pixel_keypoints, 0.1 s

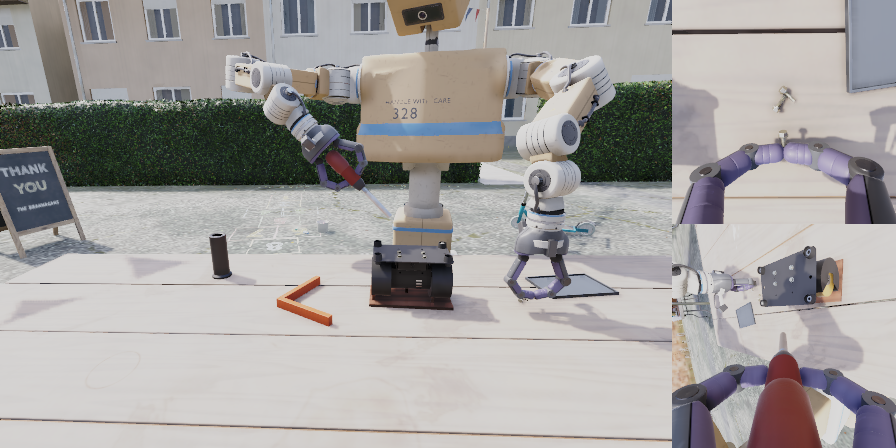R 44 -98 802, 70 72 6, -68 63 37, 23, tips 0 -20 130, 0 19 130. L 381 147 685, 2 96 28, 100 -1 -3, 0, tips 0 7 128, 0 -7 129. Base. Camera 366, -2 -96 -28

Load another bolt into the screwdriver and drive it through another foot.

R481377500523428503514441496t500514492i500478486 L703525501701613500687613501t500489493i500518487 B500500500
